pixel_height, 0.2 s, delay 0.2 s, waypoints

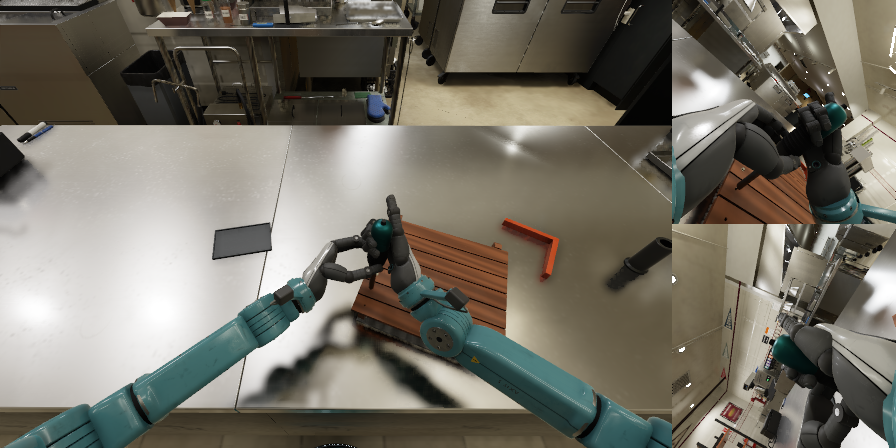R 27 362 315, -90 -40 16, 17 -1 98, 0, tips 66 96 78, 20 29 79, 5 25 65. L 72 436 306, 100 -7 0, 0 0 -100, 28, tips 15 -27 124, 21 -70 125, 4 -68 125. Base. Head 0 48. Camera 591, 0 74 67, 100 0 0

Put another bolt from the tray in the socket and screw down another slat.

R352229224499499499500t498500502i501500489m500503496 L373258153500501501485t504465485i500524492m501513495 B500501500
